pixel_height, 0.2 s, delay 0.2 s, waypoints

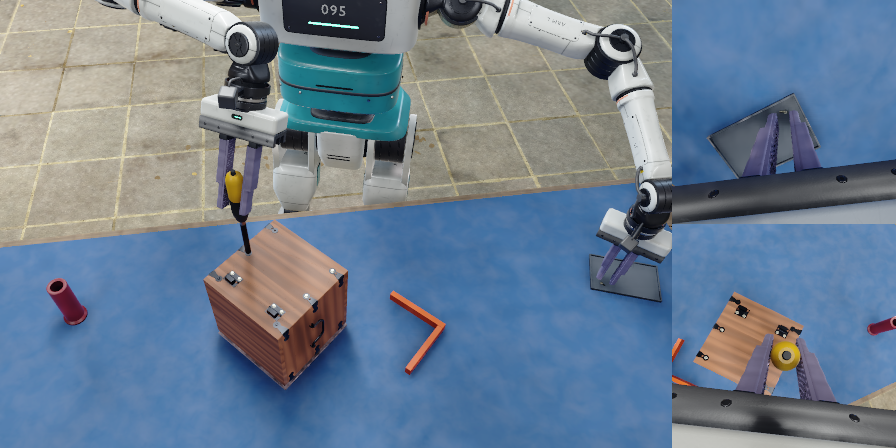R -164 735 640, -17 89 -43, -93 1 37, 30. L 597 1060 719, -1 100 0, -85 -1 53, 16. Base. Camera 1091, 0 78 63, 100 -1 0

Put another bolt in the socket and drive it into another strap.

R234203354500500500470 L607274031 B500500500
